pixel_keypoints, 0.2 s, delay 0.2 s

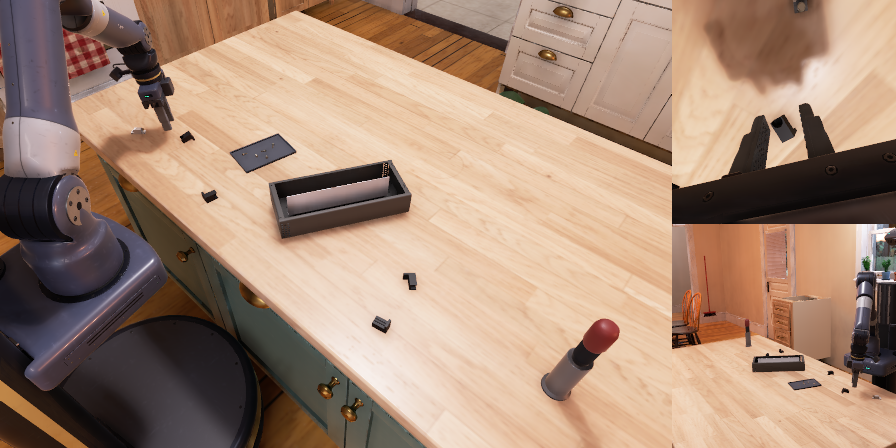R -445 -271 1185, 10 69 72, -14 -70 70, 33. Base. Camera 748, 0 -68 -74

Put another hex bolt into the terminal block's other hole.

R318305480358357479356341479 B500500500
